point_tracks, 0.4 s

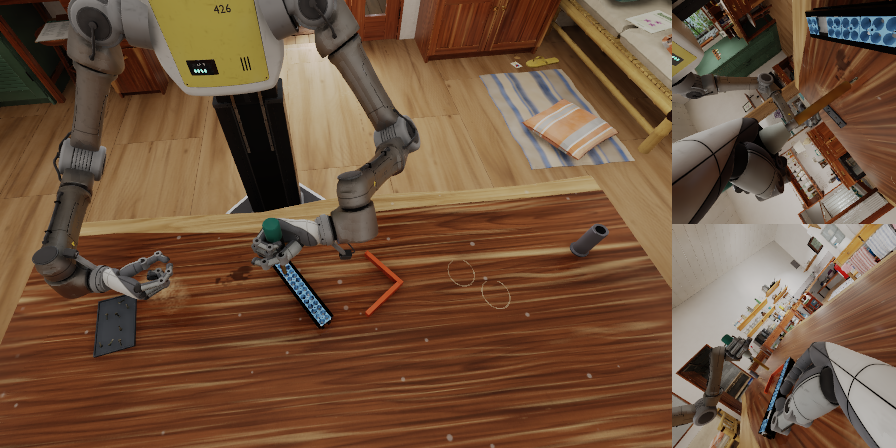R -407 94 852, 78 -49 38, 62 66 -43, 0, tips 18 40 123, 19 62 124, 7 47 79, -11 43 71. L -165 88 706, -64 67 -38, 77 50 -41, 0, tips 22 -63 116, 21 -40 74, 6 -39 73, -10 -35 68. Base. Camera 869, -2 -56 -83
0: (118.8, 288.9, 0.807)
1: (167.0, 258.4, 0.857)
2: (170.4, 264.1, 0.848)
3: (0.018, 0.040, 0.123)
4: (0.019, 0.062, 0.124)
5: (0.007, 0.047, 0.079)
6: (-0.011, 0.043, 0.071)
10: (294.1, 226.4, 0.752)
11: (257.1, 268.9, 0.702)
12: (250.5, 263.6, 0.710)
13: (0.022, -0.063, 0.116)
14: (0.021, -0.040, 0.074)
15: (0.006, -0.039, 0.073)
16: (-0.010, -0.035, 0.068)
base: (0.000, 0.000, 0.000)

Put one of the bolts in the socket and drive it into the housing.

0: (111.9, 302.8, 0.775)
1: (158.4, 269.1, 0.855)
2: (163.5, 273.7, 0.848)
3: (0.018, 0.040, 0.122)
5: (0.007, 0.047, 0.080)
6: (-0.011, 0.044, 0.071)
10: (311.6, 239.2, 0.780)
11: (277.5, 281.3, 0.731)
12: (270.8, 276.0, 0.740)
13: (0.024, -0.071, 0.111)
14: (0.022, -0.046, 0.060)
15: (0.005, -0.050, 0.064)
16: (-0.010, -0.044, 0.057)
